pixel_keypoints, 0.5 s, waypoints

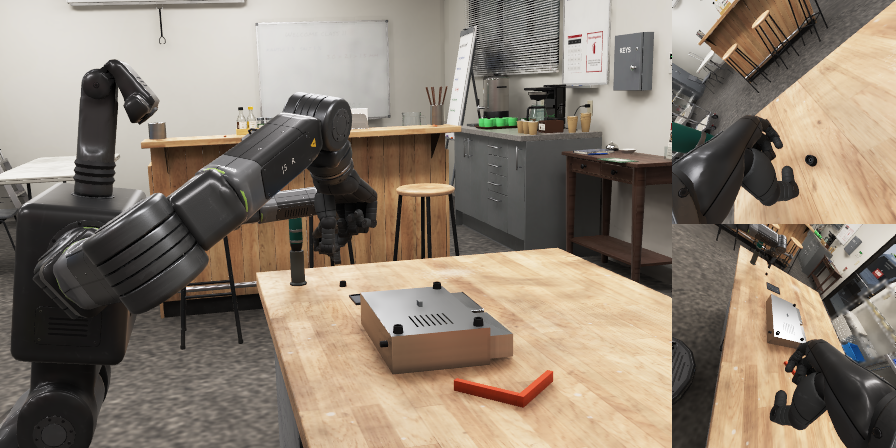R 3 41 1068, 4 98 18, 33 -18 93, 17, tips 17 24 106, 17 69 107, 6 43 74, -10 40 66, -21 39 59. L -3 109 2001, 4 98 17, 18 17 -97, 17, tips 17 -24 106, 17 -69 107, 6 -44 74, -10 -41 66, -22 -40 59. Base. Camera 1303, -4 -98 -19

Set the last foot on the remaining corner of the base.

R498419500497546498506536502t500500500i500500500m500500500r500500500l500500499 L503529507506595508504589507t500499500i500500500m500500500r500500500l500500500 B500500500
